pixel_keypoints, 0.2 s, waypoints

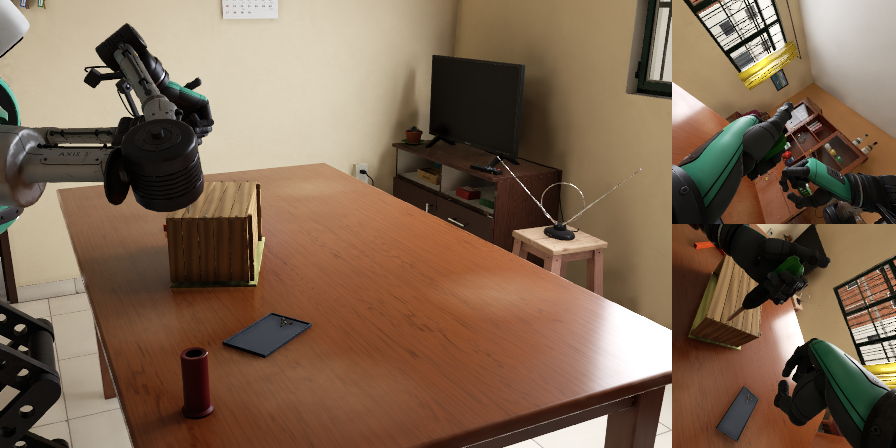R -262 -130 1248, 27 94 18, 44 -29 85, 0, tips 17 37 106, 18 57 108, 7 44 74, -10 40 66, -21 40 59. L -298 -222 1341, 33 6 -94, -92 25 -30, 0, tips 66 -95 79, 21 -37 81, 5 -28 70, -11 -29 70, -29 -43 75. Base. Camera 582, 0 -95 -30

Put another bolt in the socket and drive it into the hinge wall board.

R335295500t500500500i500500500m500500500r500500500l500500500 L341338499342332499352329499t498499501i500500498m500498495r500499496l500500499 B500500500
